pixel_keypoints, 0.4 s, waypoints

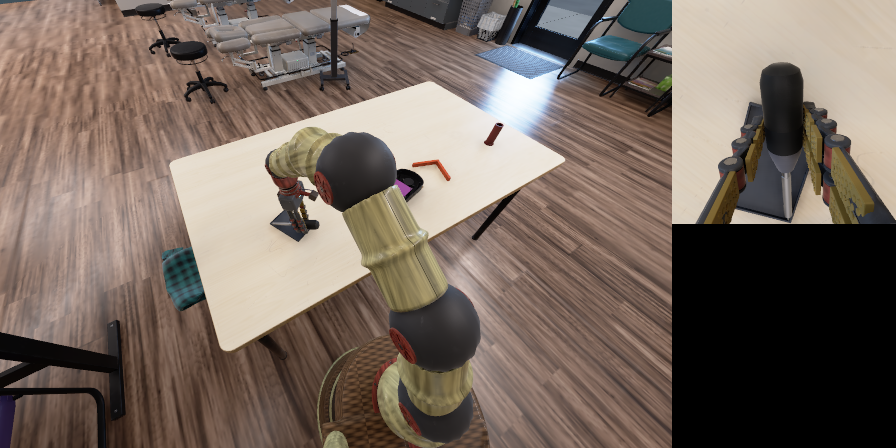R -121 -1 910, 13 61 78, -28 78 -56, 36. Base. Camera 793, 0 -59 -81

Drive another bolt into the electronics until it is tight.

R456465503466496491465501513 B500500500
